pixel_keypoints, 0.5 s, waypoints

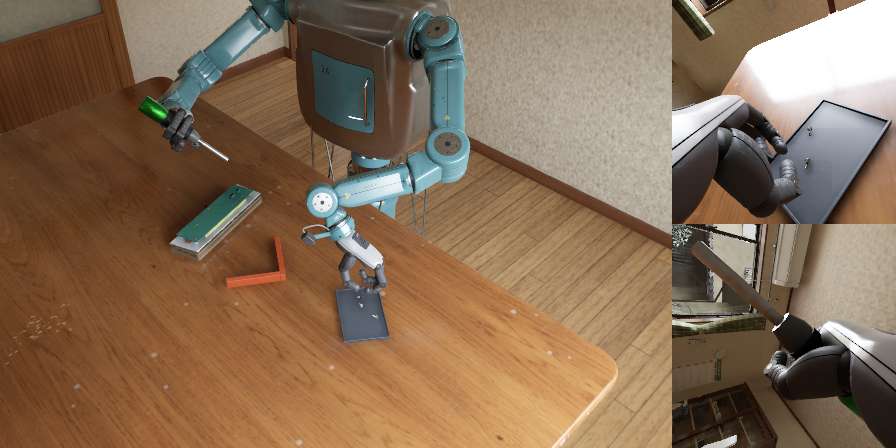R -347 -155 1331, -20 76 -62, 58 -41 -70, 0, tips 35 64 103, 20 38 67, 6 37 67. L 56 147 1401, -5 90 44, -96 -16 21, 3, tips 17 -34 106, 18 -60 108, 7 -43 74. Base. Camera 1044, -1 -77 -64

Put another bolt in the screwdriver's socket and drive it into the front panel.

R350327500329389500333382500t499501499i501509490m500508492 L523537502520611500527610503t500499500i500500500m500500500
